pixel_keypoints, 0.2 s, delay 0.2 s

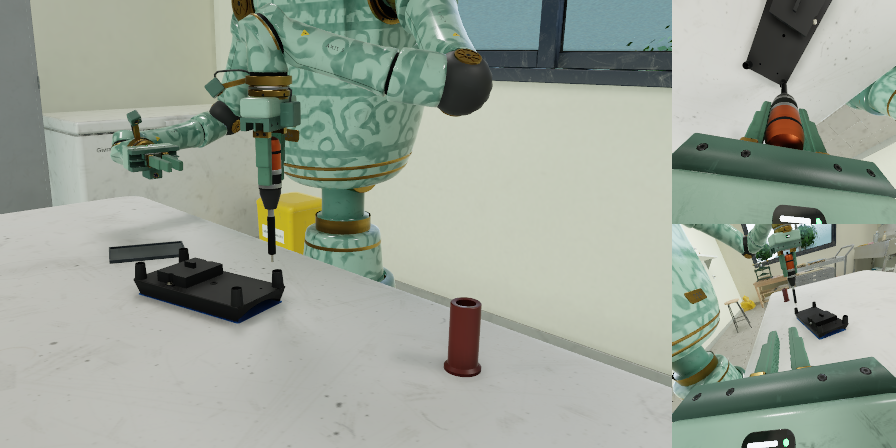R -338 -120 1348, 66 26 -71, -75 16 -64, 15. L -101 -76 1015, 0 97 26, 31 -24 92, 36. Base. Camera 395, 0 -97 -25

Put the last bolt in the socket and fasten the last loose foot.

R311396500345410500329413500 L434313500442426495429433504 B500500500
